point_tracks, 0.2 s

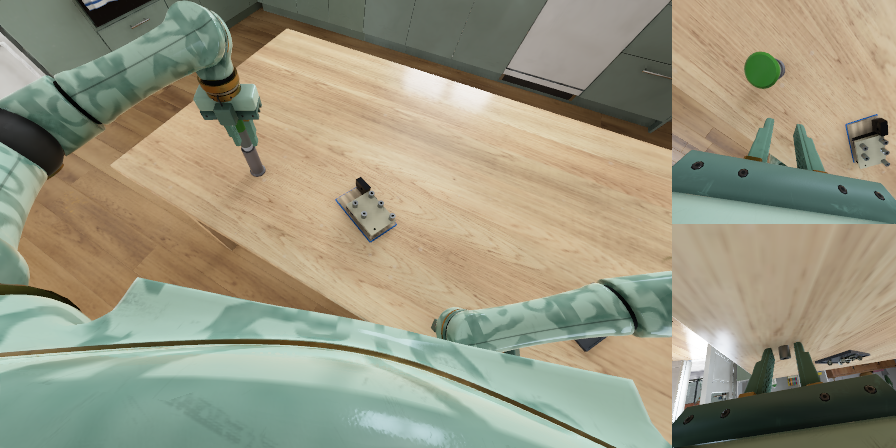R 357 284 513, 68 48 55, 26 -86 44, 29. L -210 -197 562, 0 45 89, 100 0 0, 29. Base. Camera 601, 0 -46 -89
0: (483.5, 344.5, 0.448)
1: (503.6, 369.2, 0.502)
2: (502.4, 344.0, 0.524)
10: (223.4, 89.8, 0.456)
11: (255.2, 138.5, 0.562)
12: (234.3, 138.6, 0.562)
base: (0.000, 0.000, 0.000)

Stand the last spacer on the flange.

0: (483.4, 343.8, 0.448)
1: (503.1, 361.3, 0.509)
2: (502.7, 351.0, 0.518)
10: (223.4, 89.8, 0.455)
11: (255.2, 138.5, 0.562)
12: (234.3, 138.5, 0.562)
